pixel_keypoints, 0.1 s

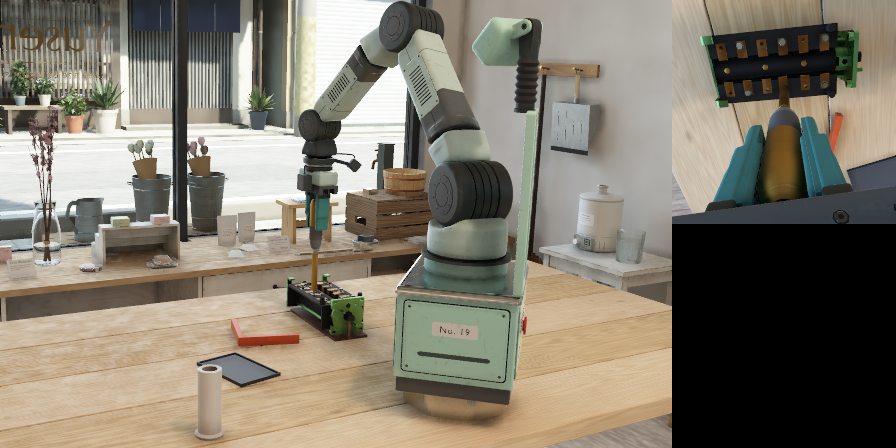R -44 -1 1958, -3 98 20, 53 19 -83, 30. Camera 623, 3 -98 -20

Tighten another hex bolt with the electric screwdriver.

R482419499475495497485501501
